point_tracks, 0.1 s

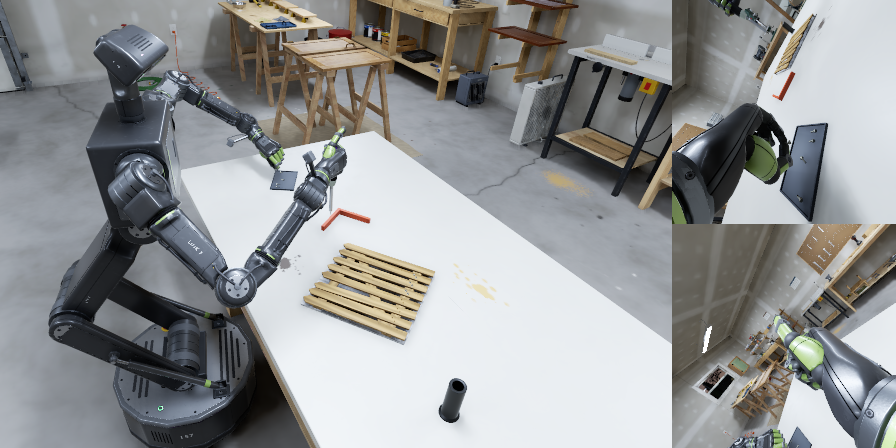R -32 -236 1280, -31 -65 69, 95 -27 18, 0, tips 68 94 79, 22 36 67, 6 31 58, -11 29 55, -27 36 68. L -235 -219 1780, 41 76 51, -55 -24 80, 0, tips 18 -39 106, 19 -52 107, 7 -44 69, -10 -41 61, -22 -40 56. Base. Camera 942, 4 -81 -59
0: (337.1, 164.7, 1.198)
1: (320.6, 142.1, 1.279)
2: (327.2, 140.5, 1.282)
3: (0.068, 0.094, 0.079)
4: (0.022, 0.036, 0.067)
5: (0.006, 0.031, 0.058)
6: (-0.011, 0.029, 0.055)
7: (-0.027, 0.036, 0.068)
10: (261.8, 142.9, 1.720)
11: (275.4, 168.1, 1.788)
12: (277.6, 168.8, 1.772)
13: (0.018, -0.039, 0.106)
14: (0.019, -0.052, 0.107)
15: (0.007, -0.044, 0.069)
16: (-0.010, -0.041, 0.061)
17: (-0.022, -0.040, 0.056)
base: (0.000, 0.000, 0.000)

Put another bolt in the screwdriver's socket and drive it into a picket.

0: (340.7, 175.4, 1.181)
1: (325.4, 151.7, 1.264)
2: (332.3, 150.1, 1.267)
3: (0.065, 0.095, 0.079)
4: (0.023, 0.037, 0.063)
5: (0.005, 0.036, 0.056)
6: (-0.012, 0.031, 0.051)
7: (-0.028, 0.037, 0.066)
10: (258.0, 142.1, 1.706)
11: (274.6, 166.1, 1.773)
12: (277.2, 166.2, 1.758)
13: (0.018, -0.040, 0.105)
14: (0.019, -0.051, 0.107)
16: (-0.011, -0.041, 0.060)
17: (-0.021, -0.040, 0.055)
